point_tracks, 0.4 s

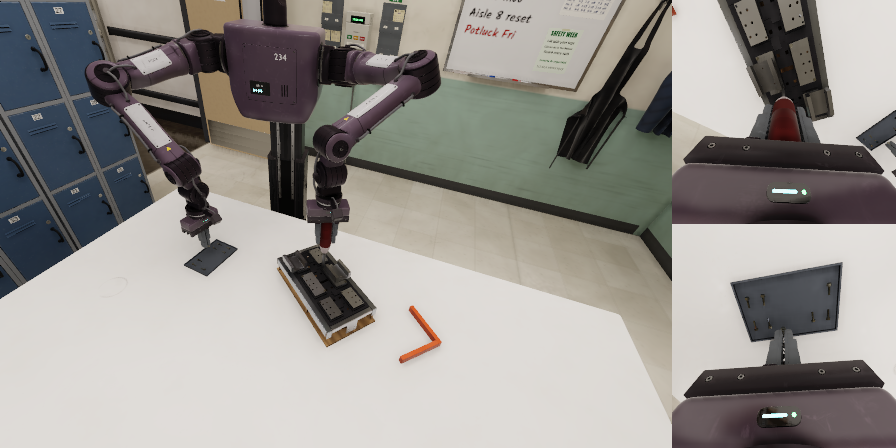R -439 64 1025, -9 79 61, -49 50 -72, 2. L -30 42 872, -8 80 60, -98 3 -17, 33. Base. Camera 753, 9 -79 -61
0: (198.1, 213.2, 0.952)
1: (207.2, 240.3, 1.033)
2: (202.1, 243.8, 1.017)
10: (327.3, 202.4, 0.800)
11: (315.3, 237.9, 0.867)
12: (333.7, 237.2, 0.876)
base: (0.000, 0.000, 0.000)

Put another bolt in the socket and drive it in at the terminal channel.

0: (198.2, 213.3, 0.952)
1: (207.1, 240.4, 1.032)
2: (202.2, 243.7, 1.017)
10: (327.4, 203.8, 0.803)
11: (317.2, 238.8, 0.872)
12: (332.2, 238.2, 0.880)
